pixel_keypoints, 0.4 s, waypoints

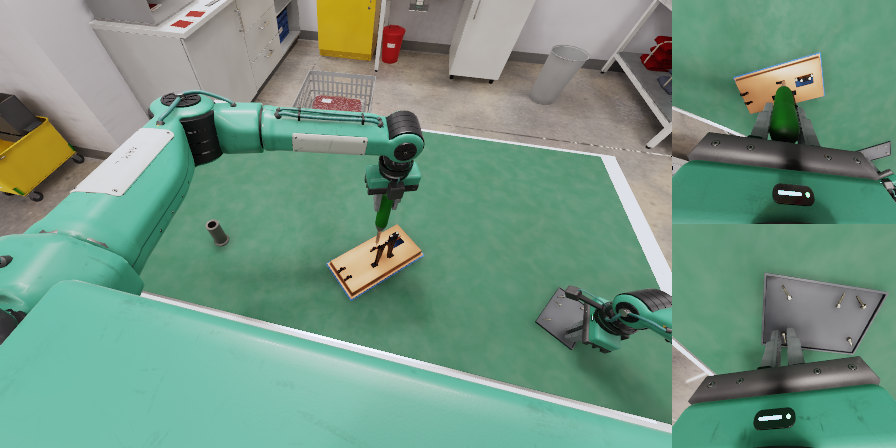R 616 287 722, 1 57 82, 50 -71 49, 10. L 123 -47 687, 0 55 84, 99 -10 6, 33. Base. Camera 773, 0 -57 -82

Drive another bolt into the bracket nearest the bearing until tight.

R770643500733668504734658497 L556418498557469498540471499
